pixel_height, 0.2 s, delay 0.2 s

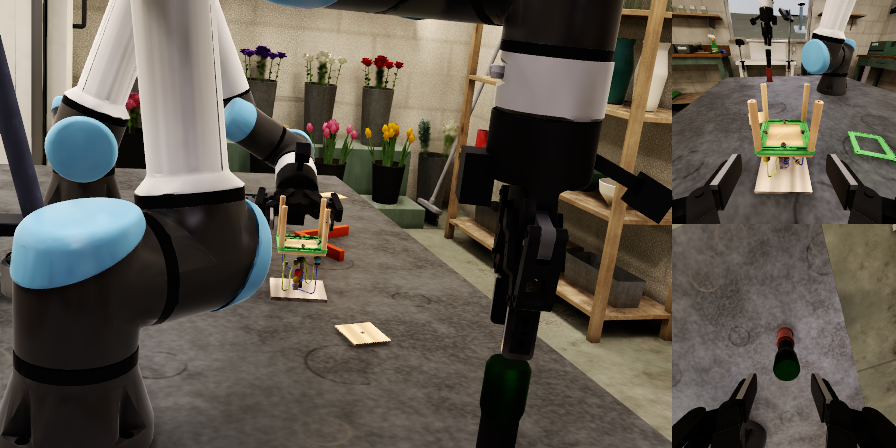R 152 205 554, 0 100 0, -7 0 -100, 59. L -26 345 1262, 11 26 -96, -99 -1 -11, 85. Camera 439, 3 26 97, 100 -10 0

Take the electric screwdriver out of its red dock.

R512313234 L299228089500500499501
